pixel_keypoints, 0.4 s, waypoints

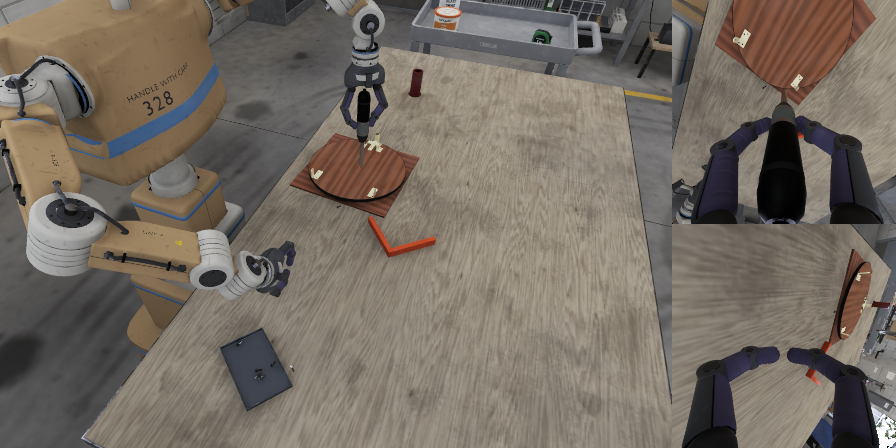R -104 97 970, 27 4 96, 28 -96 -4, 7, tips 0 -13 129, 0 11 130. L 66 -247 1041, 1 74 67, 97 -16 16, 23, tips 0 19 146, 0 -20 146. Base. Camera 824, 1 -70 -71

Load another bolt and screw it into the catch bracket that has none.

R432601443448634435445611451t500499501i500502501 L528274499531345498520348500t500476489i500535482
